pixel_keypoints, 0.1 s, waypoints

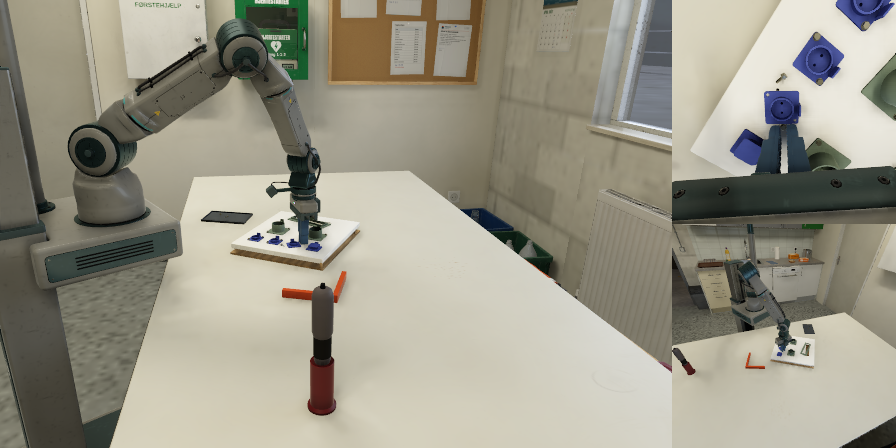R -91 41 1401, -2 94 34, -35 -33 88, 6. Base. Camera 569, 2 -94 -34

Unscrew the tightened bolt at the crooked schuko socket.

R466459502468521506463519497 B500500500
